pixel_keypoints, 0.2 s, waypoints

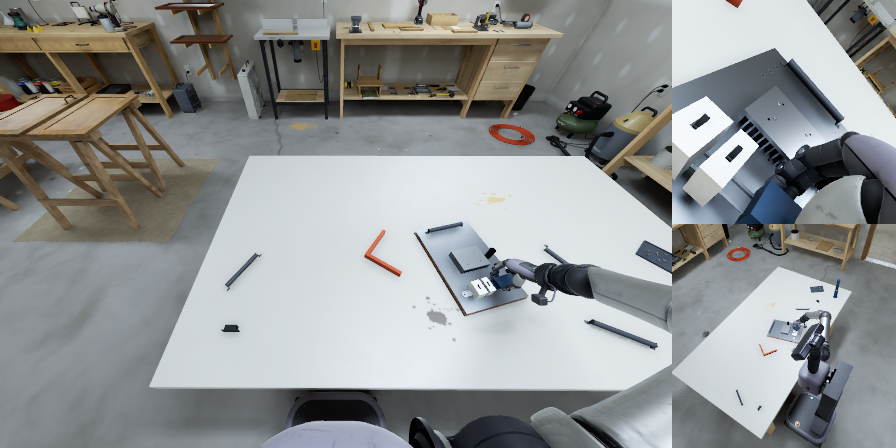R 477 167 672, -8 66 74, -27 -73 63, 23, tips 12 21 104, 20 57 105, 5 57 105, -9 36 47. Base. Head 0 50. Camera 1438, 0 -65 -76

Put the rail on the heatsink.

R690552511664592515658580501t502520494i499491497m500491497r500500500 B500500500
